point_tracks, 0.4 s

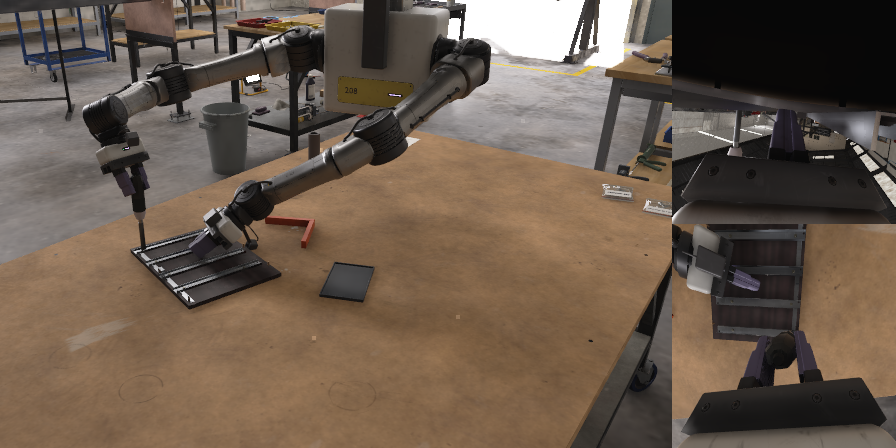R -454 -82 1395, 35 93 12, -63 33 -70, 27. L -321 59 1432, -75 66 -5, 40 39 -83, 0. Base. Camera 705, 2 -90 -43
0: (113.9, 136.6, 1.381)
1: (143.4, 183.8, 1.412)
2: (125.6, 189.7, 1.379)
10: (236.2, 214.4, 1.438)
11: (197.9, 250.1, 1.423)
12: (196.1, 246.4, 1.440)
base: (0.000, 0.000, 0.000)

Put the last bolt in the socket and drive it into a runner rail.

0: (115.9, 138.5, 1.386)
1: (139.7, 187.4, 1.407)
2: (132.1, 189.8, 1.393)
10: (238.2, 219.3, 1.446)
11: (200.9, 255.6, 1.434)
12: (199.1, 251.8, 1.450)
